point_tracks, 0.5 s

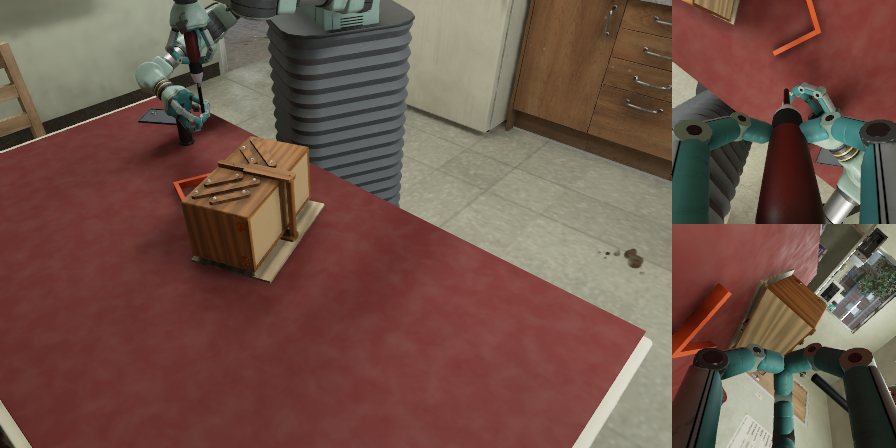R -371 -279 1508, 71 62 -34, 30 -70 -64, 0, tips 0 -7 132, 7 4 132, -7 3 132. L -356 -414 1396, 1 80 60, -85 32 -42, 25, tips 0 22 132, 18 -9 131, -17 -8 131. Base. Camera 835, -1 -79 -61
0: (174.3, 98.6, 1.549)
1: (200.2, 124.9, 1.515)
2: (201.3, 119.0, 1.502)
3: (0.000, -0.007, 0.132)
4: (0.007, 0.004, 0.132)
5: (-0.007, 0.003, 0.132)
10: (187.3, 12.6, 1.325)
11: (187.0, 62.9, 1.387)
12: (203.9, 59.3, 1.406)
13: (0.000, 0.022, 0.132)
14: (0.018, -0.009, 0.131)
15: (-0.017, -0.008, 0.131)
base: (0.000, 0.000, 0.000)

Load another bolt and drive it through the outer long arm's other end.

0: (178.6, 107.5, 1.549)
1: (204.2, 131.4, 1.504)
2: (203.9, 125.4, 1.490)
3: (0.000, -0.004, 0.130)
4: (0.003, 0.002, 0.130)
5: (-0.003, 0.002, 0.129)
10: (187.3, 12.2, 1.324)
11: (189.8, 61.9, 1.389)
12: (201.2, 59.6, 1.402)
13: (0.000, 0.008, 0.121)
14: (-0.001, 0.004, 0.115)
15: (-0.001, 0.000, 0.120)
